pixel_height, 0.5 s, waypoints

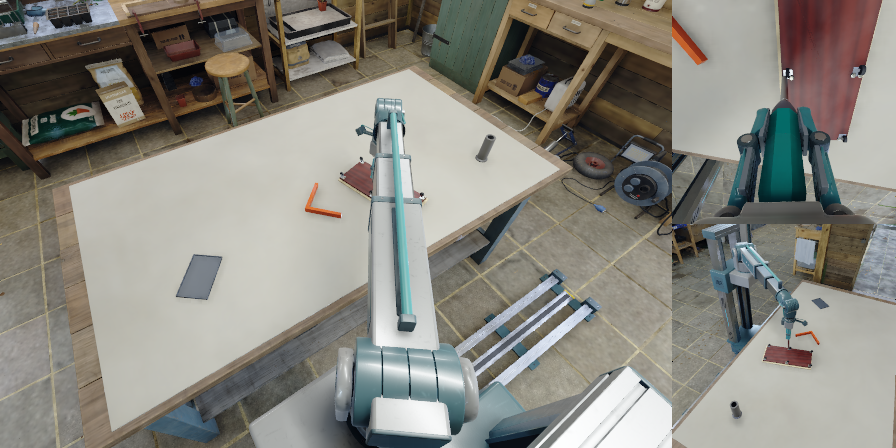R 142 761 800, -2 100 -3, 67 3 74, 28. Base. Camera 902, 0 79 61, 100 0 0

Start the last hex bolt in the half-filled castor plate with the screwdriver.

R377171143501500499472 B500499500
